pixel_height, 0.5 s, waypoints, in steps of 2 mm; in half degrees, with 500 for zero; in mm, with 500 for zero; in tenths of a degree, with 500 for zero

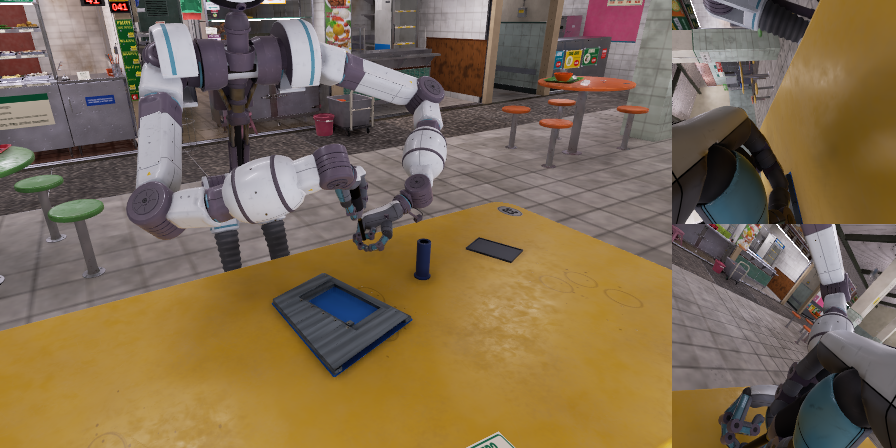R 42 486 1173, 19 94 29, 31 -34 89, 23, tips 21 29 153, 32 71 154, 8 74 154. L 77 650 1226, -28 54 -79, 94 0 -33, 0, tips 24 -50 132, 28 -66 135, 9 -55 81. Base. Camera 1458, -1 42 91, 100 3 0

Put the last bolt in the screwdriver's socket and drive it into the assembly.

R356207484500500500485t502533490i498486494m499480489 L367249404t500499499i500501499m500500500 B500500500
